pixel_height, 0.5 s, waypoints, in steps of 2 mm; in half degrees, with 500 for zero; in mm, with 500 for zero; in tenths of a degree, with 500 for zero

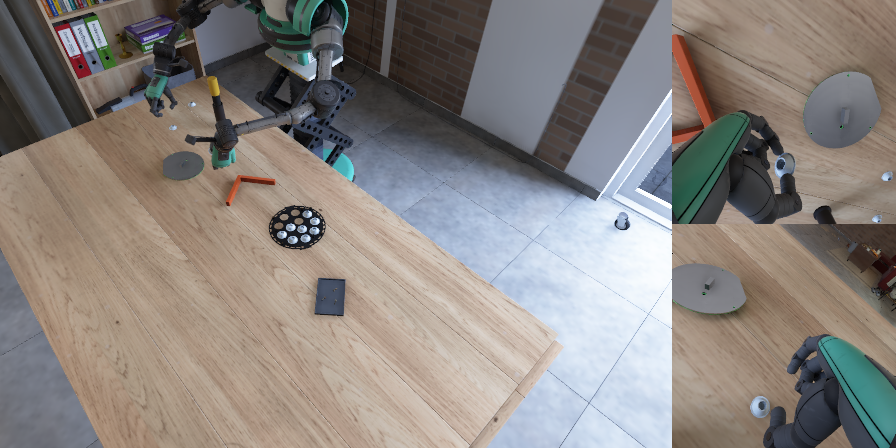R -626 946 1377, 12 99 -8, -48 -2 -88, 26, tips 16 18 107, 16 75 108, 6 43 74, -10 40 66, -21 39 60. L -402 924 1137, -40 34 85, 2 -92 38, 13, tips 18 -27 106, 18 -67 108, 6 -45 64, -10 -42 58, -21 -41 53. Base. Camera 1774, 1 75 66, 100 -1 0

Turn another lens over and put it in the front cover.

R169121392509494513499t500500500i500500500m500500500r500500500l500500500 L234168418454511487487t500497499i501504499m500500501r500500500l500500500 B500500500
